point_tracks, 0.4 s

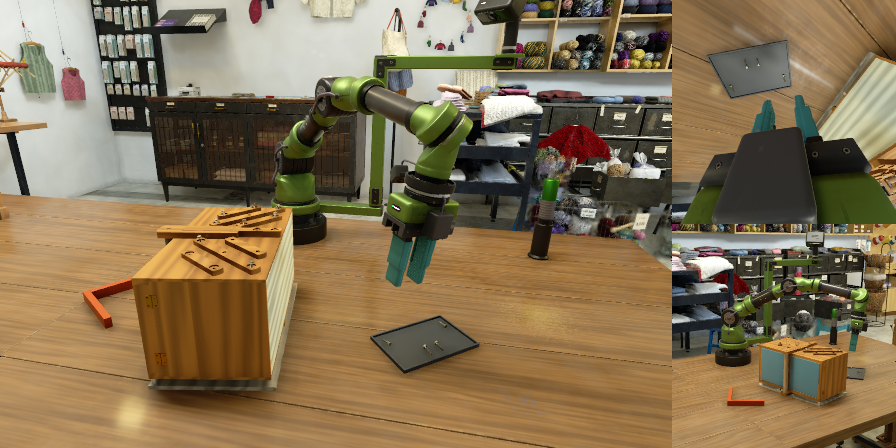R 105 76 612, -17 92 35, -86 3 -51, 31. Camera 400, 1 -95 -33
0: (424.2, 198.2, 0.570)
1: (417.0, 271.5, 0.625)
2: (391.0, 274.6, 0.599)

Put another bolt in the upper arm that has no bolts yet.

0: (431.3, 247.8, 0.595)
1: (437.0, 314.7, 0.646)
2: (409.2, 320.7, 0.628)
